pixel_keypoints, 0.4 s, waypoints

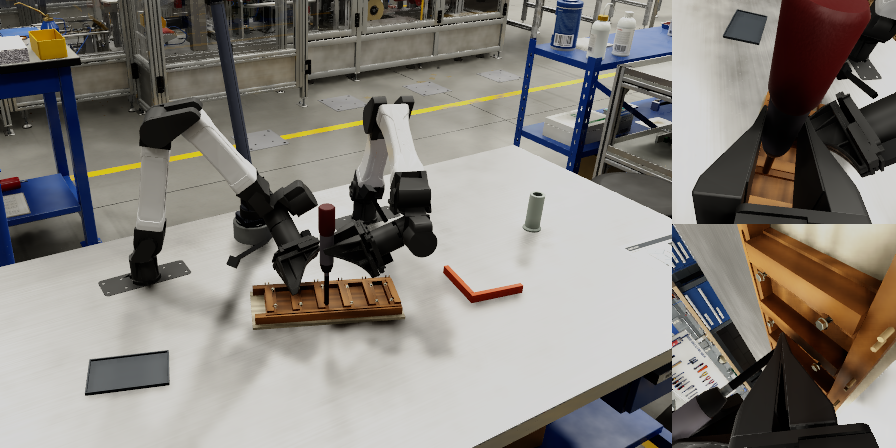R -92 141 1477, 46 83 -31, -22 45 87, 0. L -17 45 1400, -91 42 -3, -24 -45 86, 29. Camera 873, 2 -88 -48

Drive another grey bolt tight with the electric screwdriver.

R432526500457594500455599500 L544496501489526498492539504
